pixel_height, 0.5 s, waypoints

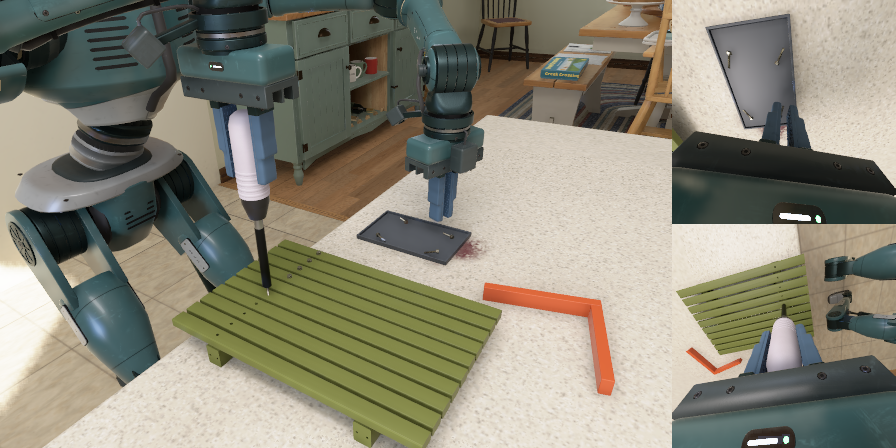R -98 195 482, 1 100 0, -82 1 57, 33. L 143 352 669, 0 100 0, 82 0 58, 10. Base. Camera 394, -2 48 88, 100 4 0

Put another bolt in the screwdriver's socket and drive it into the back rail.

R249168197500500500467 L440209042
